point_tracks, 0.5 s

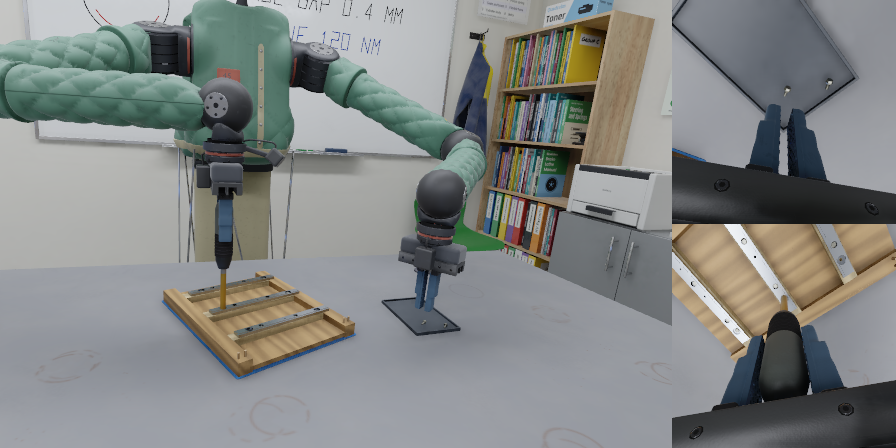R -193 13 712, -7 97 24, 33 25 -91, 31. L 167 149 778, -10 97 21, 82 20 -54, 8. Camera 362, 7 -97 -23
0: (223.9, 160.6, 0.684)
1: (222.2, 226.7, 0.735)
2: (224.5, 234.4, 0.689)
10: (433.0, 240.5, 0.752)
11: (430.8, 304.1, 0.770)
12: (416.7, 299.6, 0.785)

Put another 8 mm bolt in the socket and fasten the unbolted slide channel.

0: (223.7, 163.8, 0.686)
1: (222.8, 231.8, 0.723)
2: (223.7, 234.9, 0.705)
10: (429.4, 257.6, 0.760)
11: (427.3, 320.5, 0.776)
12: (413.8, 315.1, 0.794)
